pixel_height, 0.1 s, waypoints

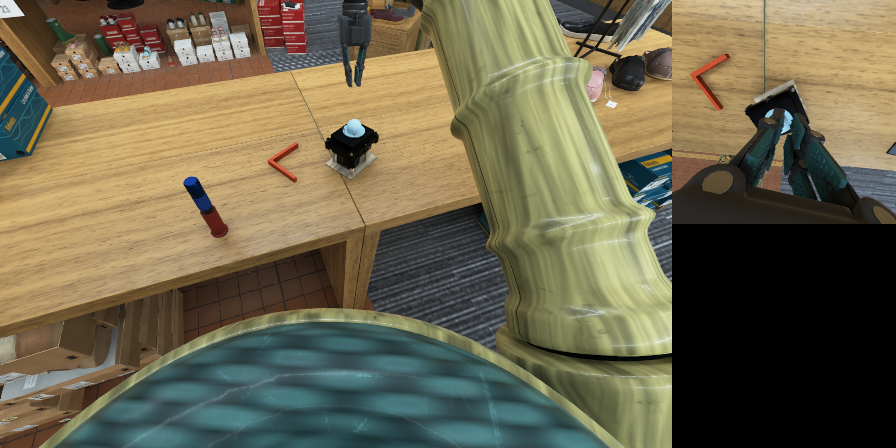R 50 401 815, 2 99 -17, 99 0 11, 12. Base. Camera 655, 0 81 59, 100 0 0

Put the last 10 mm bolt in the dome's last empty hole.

R363076252500500500500 B500500500
